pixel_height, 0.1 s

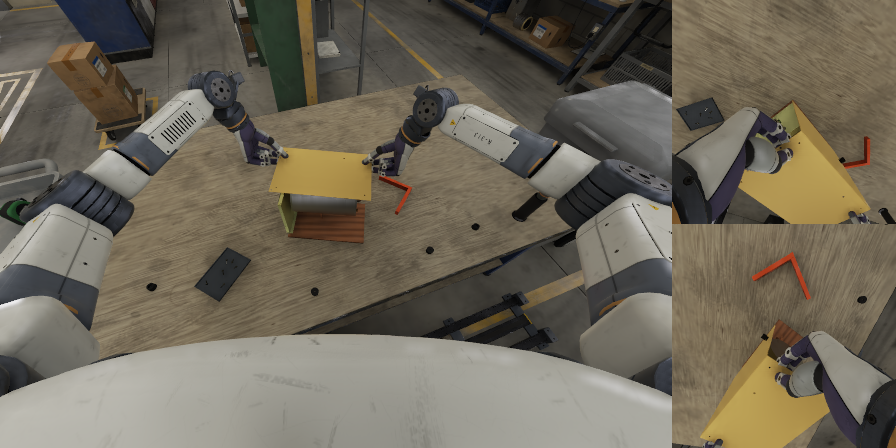R 88 481 500, -87 48 11, 48 88 -3, 0, tips 15 42 123, 25 53 126, 6 51 124, -10 43 56, -22 42 51. L -148 474 520, 85 52 -7, 51 -85 -8, 0, tips 15 -42 123, 24 -51 125, 6 -51 125, -10 -43 56, -22 -42 51. Base. Head 0 58. Camera 718, 0 85 53, 100 0 0

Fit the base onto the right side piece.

R367163234500499499500t502530484i495483492m498476481r500500500l500500500 L282156242500500501500t505470484i494520489m498523482r500500500l500500500 B500500500
